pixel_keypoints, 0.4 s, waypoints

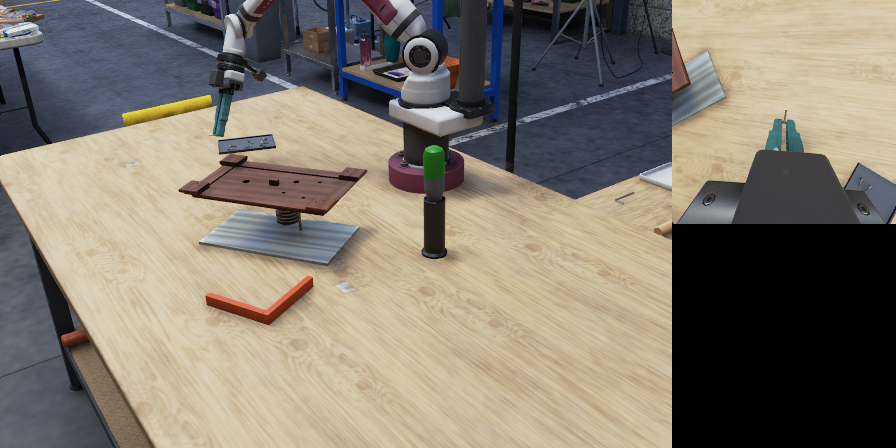R -270 -214 1680, -20 98 5, -57 -16 81, 6. Camera 667, -6 -89 -45

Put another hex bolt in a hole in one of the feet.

R400291449394366428393370427
